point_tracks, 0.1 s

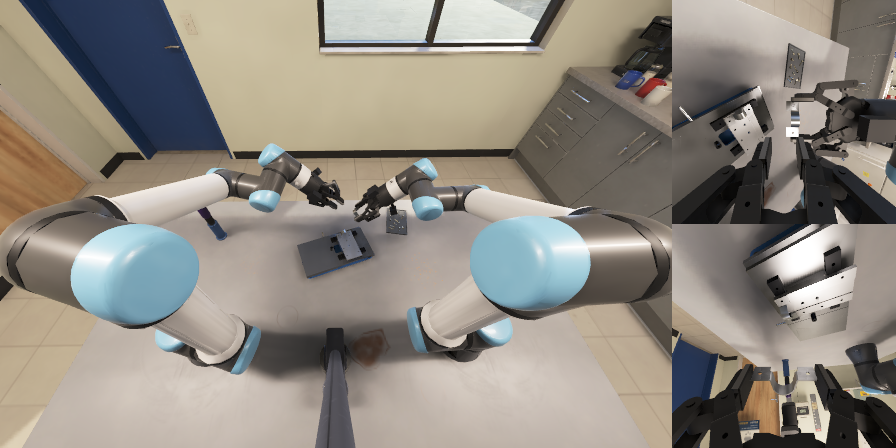R 91 -48 863, -70 44 57, -6 75 -66, 66. L -2 -80 821, 69 43 58, 72 -42 -55, 28. Camera 1616, 0 -60 -80
0: (384.1, 194.6, 0.794)
1: (358.5, 202.8, 0.891)
2: (358.6, 218.8, 0.834)
10: (309.7, 183.7, 0.752)
11: (339.3, 198.0, 0.808)
12: (329.9, 204.2, 0.834)

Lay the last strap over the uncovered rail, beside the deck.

0: (378.3, 194.3, 0.797)
1: (352.3, 202.8, 0.887)
2: (353.6, 217.9, 0.841)
10: (309.6, 184.1, 0.753)
11: (339.5, 197.9, 0.808)
12: (330.2, 204.3, 0.835)
